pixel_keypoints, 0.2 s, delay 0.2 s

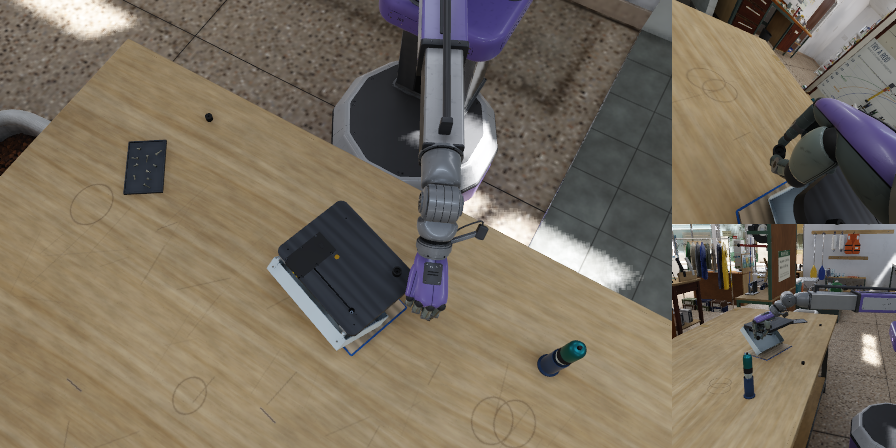R 183 167 1175, -4 54 84, -10 83 -54, 0, tips 15 33 121, 16 63 122, 7 34 78, -8 30 71, -17 31 64. Base. Camera 1300, -2 -39 -92

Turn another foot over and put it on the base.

R554591463565623465563642463t500503499i500497499m500500500r500500499l500500501 B500500500
